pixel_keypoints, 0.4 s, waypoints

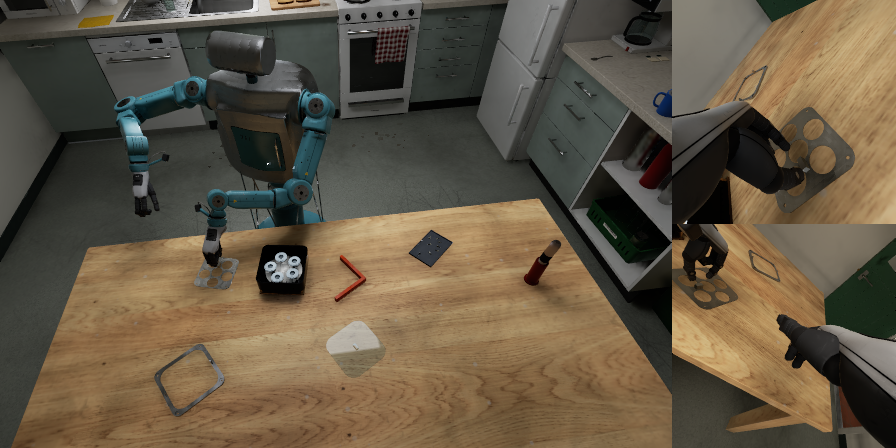R -672 -62 1421, 4 67 74, -4 74 -67, 0, tips 65 96 80, 23 80 105, 5 84 111. L -422 125 1377, 3 67 75, 15 -74 66, 17, tips 15 -24 124, 15 -68 126, 7 -44 74. Base. Camera 1902, -3 -67 -75

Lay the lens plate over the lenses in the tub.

Rt500500500i500500500m500499501 L375527515385554512382562517t500500500i499500500m500500500
